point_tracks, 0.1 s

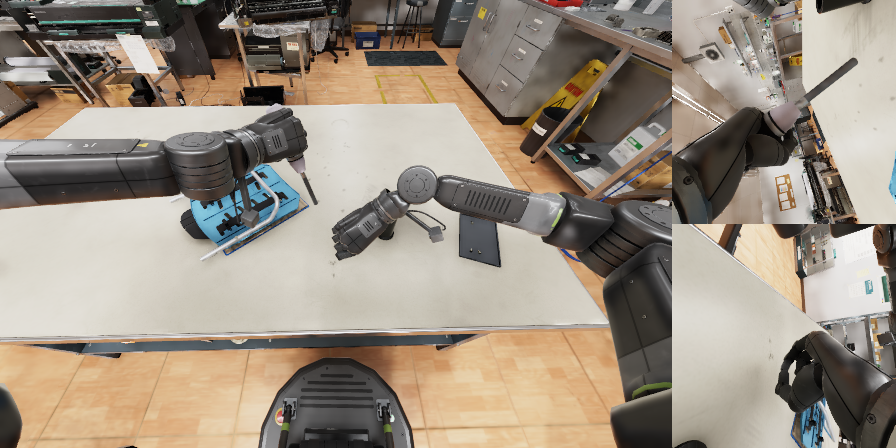R 18 53 539, -39 27 88, -65 60 -47, 0, tips 18 40 106, 19 52 108, 6 44 64, -10 42 57, -22 41 52. L -103 -183 476, -16 -48 87, -97 25 -4, 0, tips 36 -63 103, 20 -36 71, 5 -34 70, -9 -31 65, -22 -29 64. Base. Camera 1264, 0 -60 -80
0: (368.4, 233.7, 0.433)
1: (345.0, 242.2, 0.544)
2: (339.7, 247.6, 0.535)
3: (0.018, 0.040, 0.106)
4: (0.019, 0.052, 0.108)
5: (0.006, 0.044, 0.064)
6: (-0.010, 0.042, 0.057)
7: (-0.022, 0.041, 0.052)
10: (284.7, 147.3, 0.372)
11: (282.1, 138.1, 0.476)
12: (291.3, 135.8, 0.476)
13: (0.036, -0.063, 0.103)
14: (0.020, -0.036, 0.071)
15: (0.005, -0.034, 0.070)
16: (-0.009, -0.031, 0.065)
17: (-0.022, -0.029, 0.064)
base: (0.000, 0.000, 0.000)

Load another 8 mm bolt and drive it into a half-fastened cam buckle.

0: (378.3, 239.8, 0.429)
1: (345.7, 239.2, 0.535)
2: (340.5, 244.8, 0.525)
3: (0.018, 0.043, 0.104)
4: (0.020, 0.049, 0.106)
5: (0.006, 0.044, 0.065)
7: (-0.021, 0.041, 0.052)
10: (298.7, 162.6, 0.373)
11: (300.6, 150.0, 0.479)
12: (309.7, 147.8, 0.477)
13: (0.034, -0.065, 0.102)
14: (0.022, -0.046, 0.056)
15: (0.005, -0.045, 0.057)
16: (-0.010, -0.043, 0.053)
17: (-0.022, -0.040, 0.046)
